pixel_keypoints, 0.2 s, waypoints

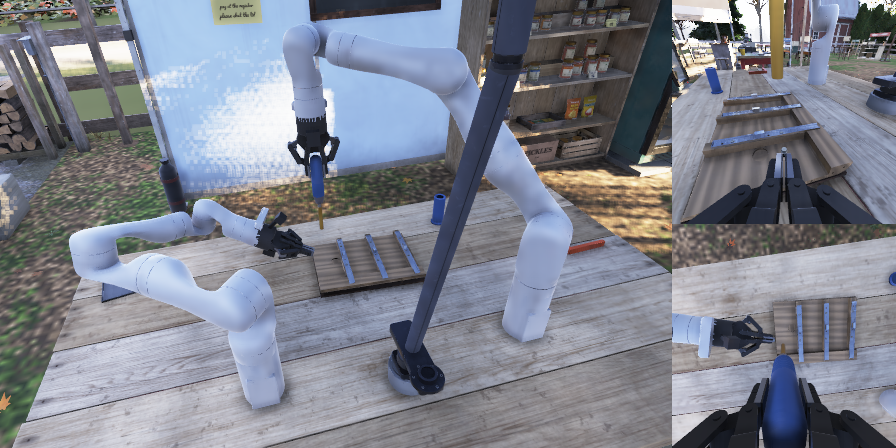R -52 -147 1079, 7 83 56, 99 -11 5, 32. L -91 77 1227, 94 32 9, -10 55 -83, 2. Camera 1596, -5 -83 -56

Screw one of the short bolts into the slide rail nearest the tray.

R466369514463433515479432510 L431518500468539503468535497
